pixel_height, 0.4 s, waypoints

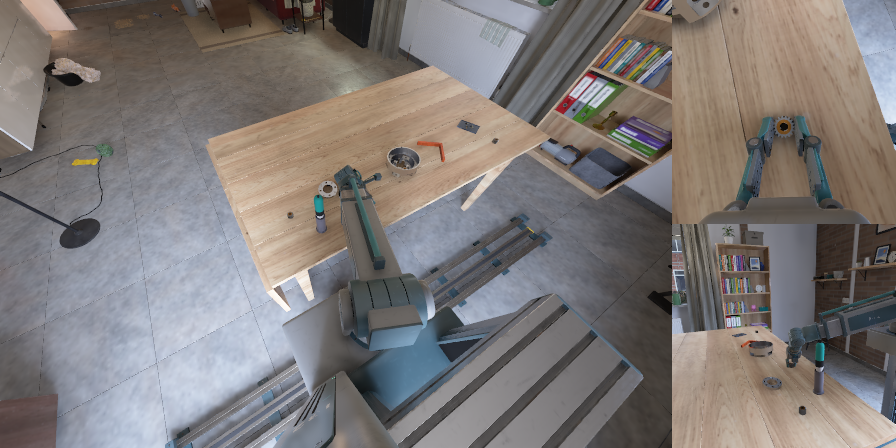R 158 822 631, 53 83 17, 31 0 -95, 26. Base. Camera 844, 0 85 52, 100 0 0

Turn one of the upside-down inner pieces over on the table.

R370198029492500521489 B500500500
